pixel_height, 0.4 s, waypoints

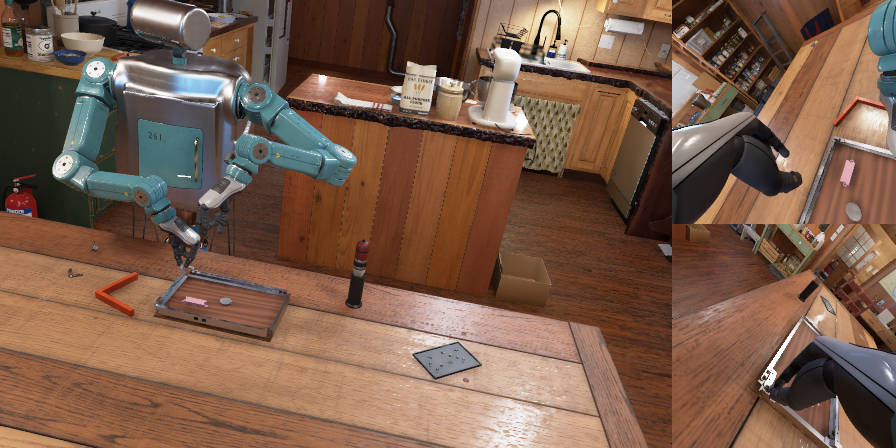R -320 845 1389, -8 100 1, 98 8 -18, 0, tips 15 37 125, 16 55 126, 7 45 64. L -219 666 1254, 0 100 0, 64 0 77, 15, tips 15 -26 125, 15 -68 125, 6 -43 74. Base. Camera 911, 5 44 90, 99 -12 0

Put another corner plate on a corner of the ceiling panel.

R183264058499500500500t501507498i501492498m500500500 L212230244500500500499t500499500i500501500m500500500
